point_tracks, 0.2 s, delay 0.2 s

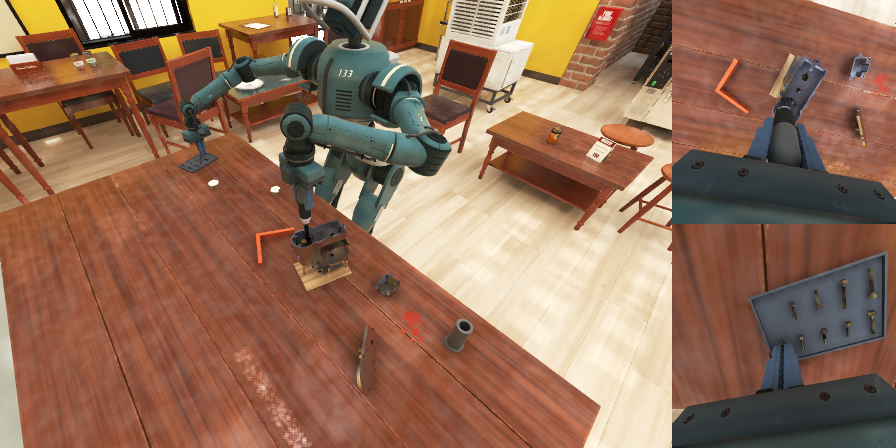R -625 -337 1414, 0 72 70, -59 57 -58, 3. L -81 -57 753, -1 72 69, 67 52 -53, 30. Base. Camera 766, 1 -72 -70
0: (193.6, 127.3, 1.330)
1: (204.1, 150.2, 1.421)
2: (200.1, 152.3, 1.408)
10: (299.2, 158.7, 0.670)
11: (309.0, 205.2, 0.740)
12: (296.8, 195.5, 0.767)
base: (0.000, 0.000, 0.000)

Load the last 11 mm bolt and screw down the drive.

0: (192.8, 121.1, 1.304)
1: (203.8, 145.3, 1.391)
2: (200.1, 147.1, 1.379)
10: (298.6, 151.0, 0.656)
11: (304.8, 196.1, 0.734)
12: (299.8, 192.2, 0.745)
